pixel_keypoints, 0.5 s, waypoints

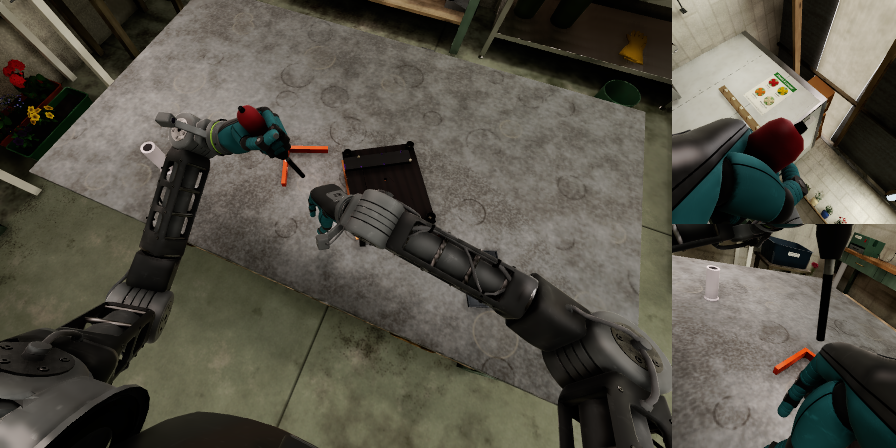R -42 -7 633, -24 44 86, -39 -86 33, 17, tips 15 24 126, 16 69 127, 7 43 70, -10 40 63. L -90 -109 439, 56 69 -46, -75 66 8, 0, tips 35 -62 103, 20 -36 70, 5 -35 69, -9 -31 64. Base. Camera 737, 0 -36 -93

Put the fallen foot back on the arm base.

R499462514503509522491490521t499497498i499504498m500500503r500500503 L410335498437401499446388499t500499500i501490486m500492488r500490491
